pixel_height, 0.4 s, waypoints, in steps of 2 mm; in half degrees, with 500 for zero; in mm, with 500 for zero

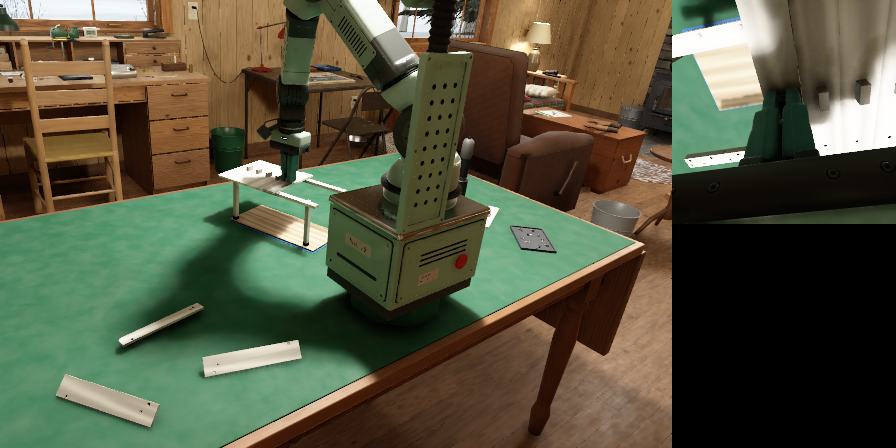R -86 479 1293, 0 100 0, -84 0 54, 7. Camera 1392, 3 42 90, 100 -8 0

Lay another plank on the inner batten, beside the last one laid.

R288177454500500500493
